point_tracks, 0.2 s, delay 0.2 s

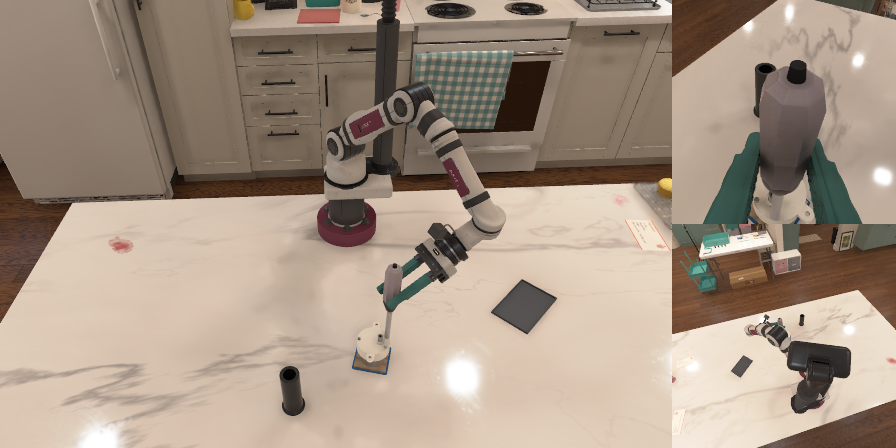R 104 142 1015, -79 61 9, -38 -59 71, 32. Camera 964, -2 -77 -64
0: (435.7, 258.3, 1.004)
1: (393.1, 303.6, 0.996)
2: (381.3, 285.5, 1.033)

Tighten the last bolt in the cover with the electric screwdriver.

0: (434.5, 255.3, 1.007)
1: (390.3, 297.1, 1.007)
2: (385.1, 290.2, 1.021)
